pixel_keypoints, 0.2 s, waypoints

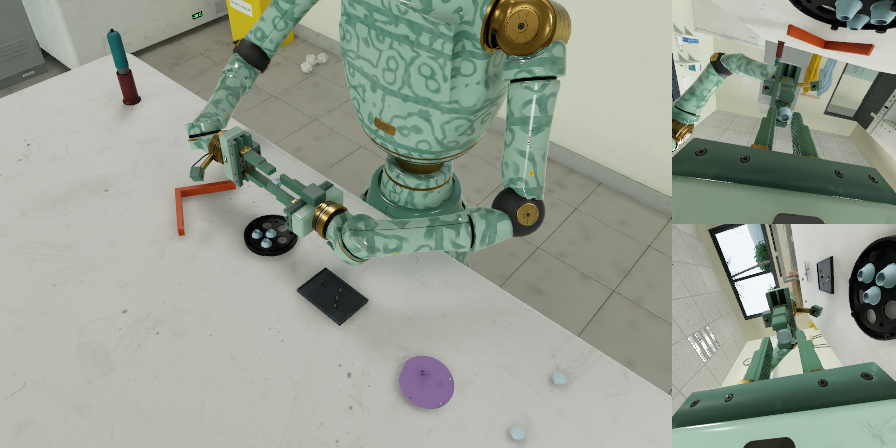R -131 -91 1139, 72 49 -49, 0 71 71, 34. L -109 -76 1121, -72 -50 48, -70 51 -51, 21. Camera 1630, 0 -71 -71

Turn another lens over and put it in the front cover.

R386382509423408513425435510 L489487497438449499452436497
